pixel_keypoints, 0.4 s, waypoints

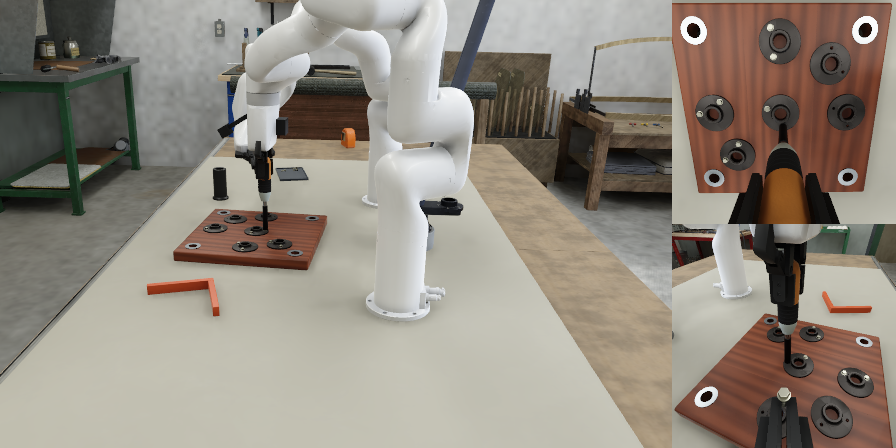R -209 -160 1627, 23 70 -68, -97 8 -24, 3. L -170 -136 1457, -2 94 35, 13 -34 93, 31. Camera 565, 2 -94 -34

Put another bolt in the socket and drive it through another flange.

R415369500424409499419409501 L427319494429392490425398497
